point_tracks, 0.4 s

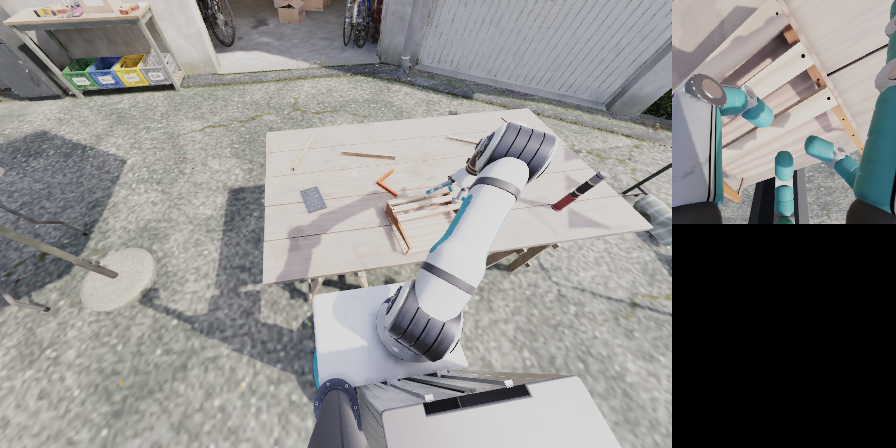R 512 -121 974, -4 54 84, 24 82 -52, 39, tips 0 -28 131, 109 -35 133, 16 22 131, -16 22 131, -109 -36 132. Base. Head -8 58. Camera 1655, 0 -53 -85
0: (467.7, 175.2, 0.874)
1: (449.3, 190.1, 0.989)
2: (456.3, 200.3, 0.959)
3: (0.000, -0.028, 0.131)
4: (0.109, -0.035, 0.133)
5: (0.016, 0.022, 0.131)
6: (-0.016, 0.022, 0.131)
7: (-0.109, -0.036, 0.132)
base: (0.000, 0.000, 0.000)
head: (-0.140, 1.012)

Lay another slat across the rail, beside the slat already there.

0: (466.6, 187.3, 0.905)
1: (447.4, 200.4, 1.020)
2: (454.5, 211.2, 0.988)
3: (0.000, -0.029, 0.133)
4: (0.113, -0.037, 0.129)
5: (0.017, 0.024, 0.133)
6: (-0.017, 0.023, 0.133)
7: (-0.113, -0.037, 0.130)
head: (-0.143, 1.010)
